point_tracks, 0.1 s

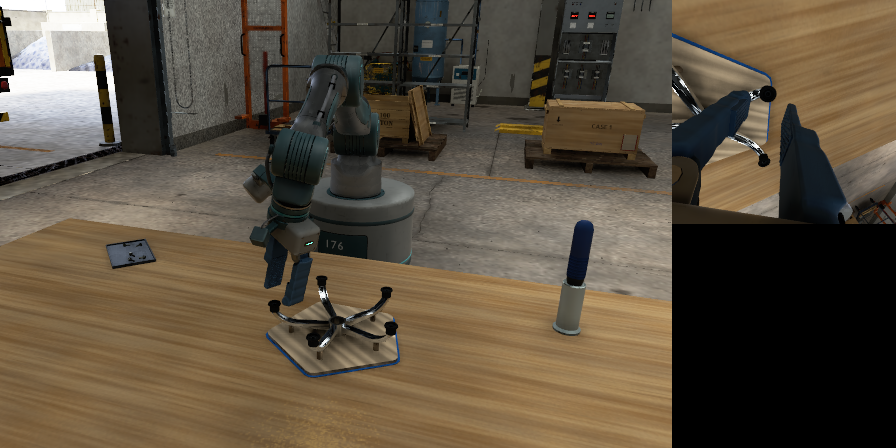R -107 102 938, -21 83 52, -63 -52 57, 42. Base. Camera 1265, 1 -94 -34
0: (285.4, 225.1, 0.875)
1: (284.4, 291.5, 0.920)
2: (264.4, 270.9, 0.956)
base: (0.000, 0.000, 0.000)

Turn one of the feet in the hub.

0: (296.2, 215.5, 0.911)
1: (298.4, 282.1, 0.948)
2: (278.1, 264.8, 0.986)
